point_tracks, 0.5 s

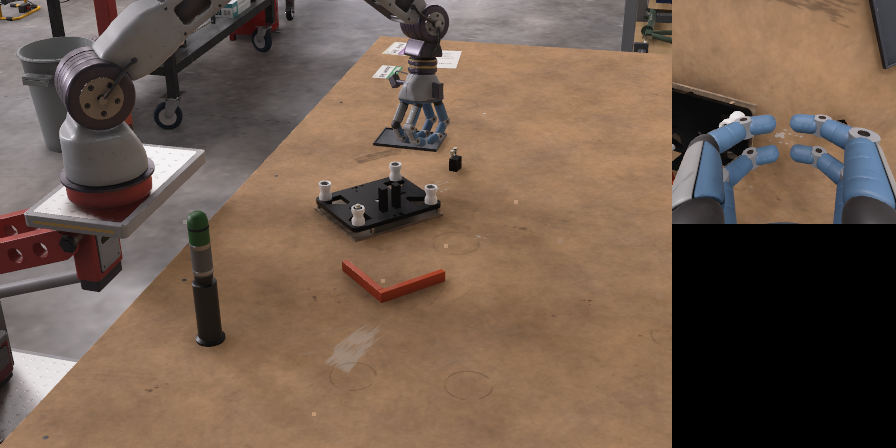R 174 -166 2138, -2 96 29, 73 -19 66, 13, tips 18 -15 131, 18 14 131, -18 14 131, -18 -14 131. Base. Camera 928, -4 -88 -46
0: (420.8, 85.9, 2.104)
1: (413.2, 144.4, 2.128)
2: (423.9, 142.2, 2.149)
3: (0.018, -0.015, 0.131)
4: (0.018, 0.014, 0.131)
5: (-0.018, 0.014, 0.131)
6: (-0.018, -0.014, 0.131)
base: (0.000, 0.000, 0.000)

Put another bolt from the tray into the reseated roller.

0: (419.5, 82.4, 2.134)
1: (416.0, 140.8, 2.152)
2: (421.5, 137.9, 2.181)
4: (0.018, 0.015, 0.131)
5: (-0.018, 0.015, 0.131)
